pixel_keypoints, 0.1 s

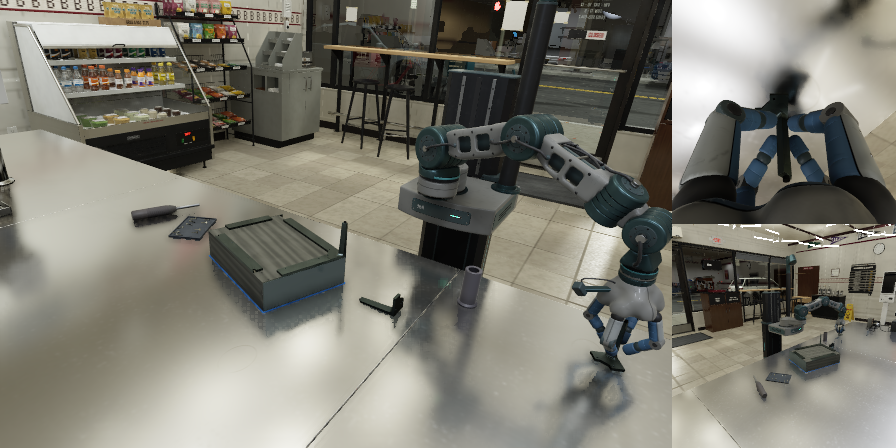R 576 245 896, 6 90 44, 78 -31 54, 26, tips 0 -25 153, 20 0 151, 0 20 151, -20 0 151. Base. Camera 1358, 5 -91 -41

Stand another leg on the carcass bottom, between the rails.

R791607501774685504782672498t500505500i494500499m500494499r506500499 B500500500
